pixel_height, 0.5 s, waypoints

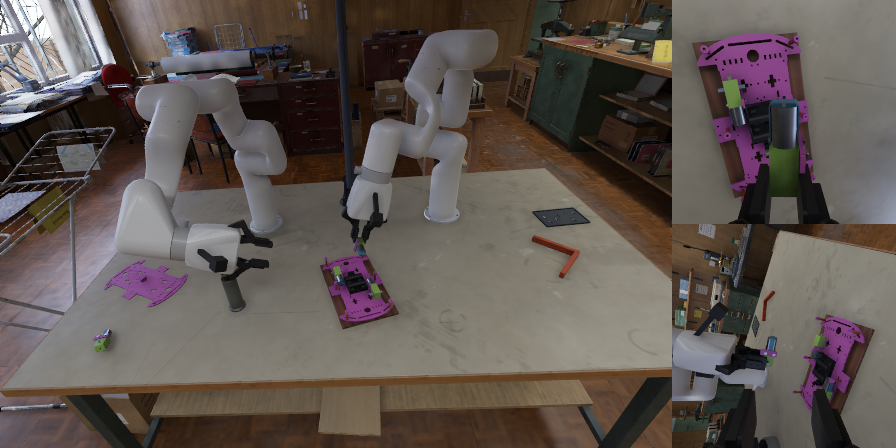R -208 474 613, 92 36 15, -29 89 -35, 40. L 23 530 746, -27 95 -14, -95 -29 -10, 18. Camera 724, -4 55 83, 100 8 0

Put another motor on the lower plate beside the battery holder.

R192268216493510548500 L359243113532486461482
